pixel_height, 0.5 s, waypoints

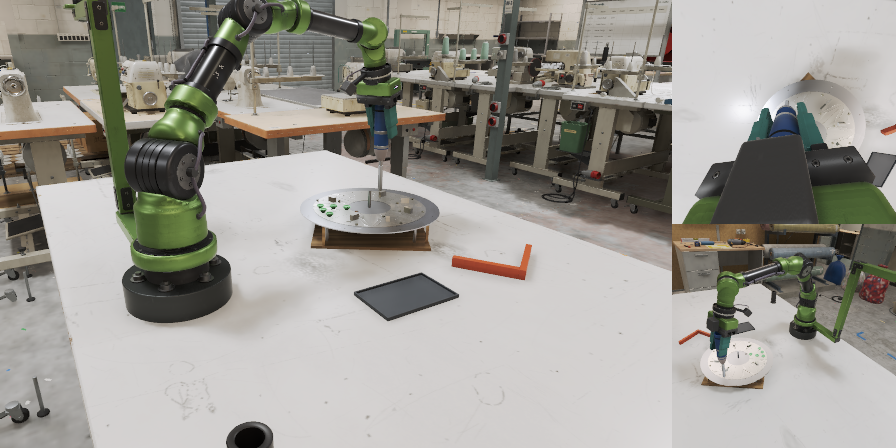R 115 202 1164, 18 97 18, 77 -2 -64, 37. Camera 401, 0 35 94, 100 -1 0

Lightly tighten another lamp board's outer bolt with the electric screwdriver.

R383131199504500500464
